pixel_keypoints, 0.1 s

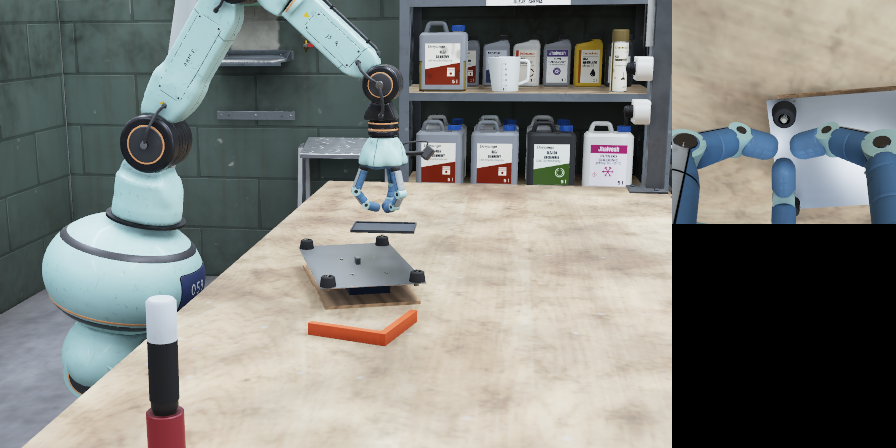R 94 -26 1891, 1 98 20, -42 19 -89, 12, tips 0 -14 133, 12 7 133, -12 7 132. Base. Camera 1244, -1 -98 -21

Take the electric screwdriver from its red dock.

R546390500548478499543481501t500500500i500500500m501500500 B500500500
